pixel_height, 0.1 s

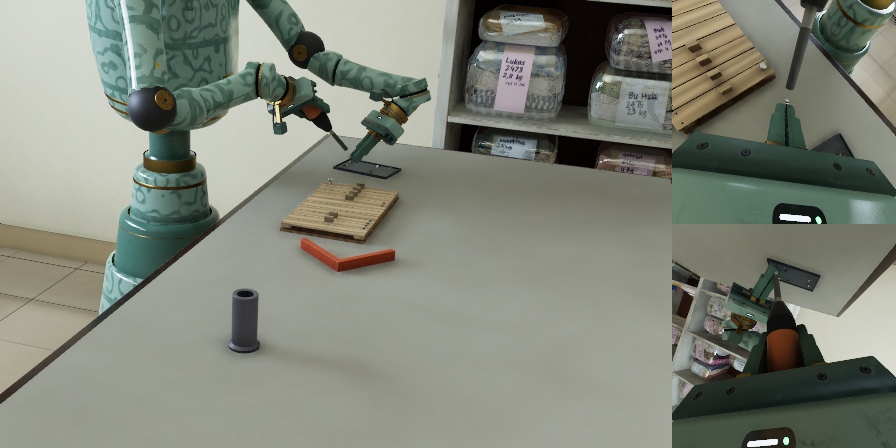R -16 464 2014, 59 45 67, -78 52 35, 37. L 83 577 2053, -62 72 -30, -43 0 90, 2. Base. Camera 643, 2 34 94, 100 -6 0

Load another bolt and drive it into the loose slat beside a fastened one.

R316111180500500500463 L355155067501500499504
